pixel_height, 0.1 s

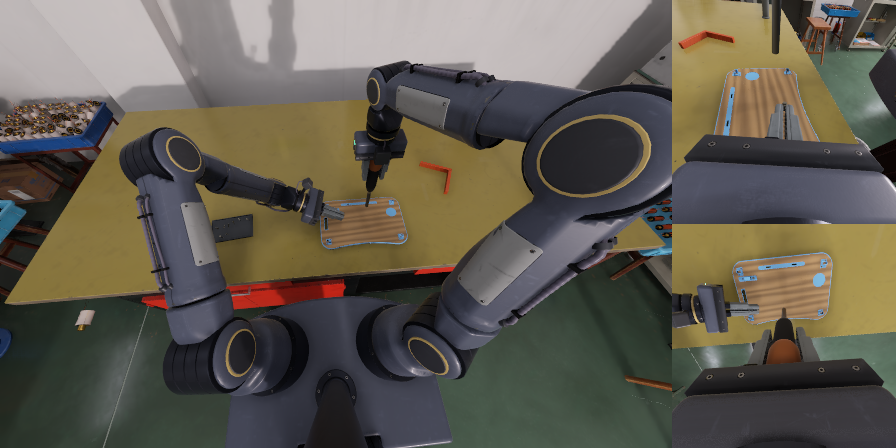R 98 441 414, 0 100 0, 100 0 9, 34. L 13 625 403, 90 41 -11, -11 -1 -99, 3. Base. Camera 718, 0 86 51, 100 0 0

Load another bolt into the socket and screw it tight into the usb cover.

R372173278500500500490 L350214099500485475503 B500500500
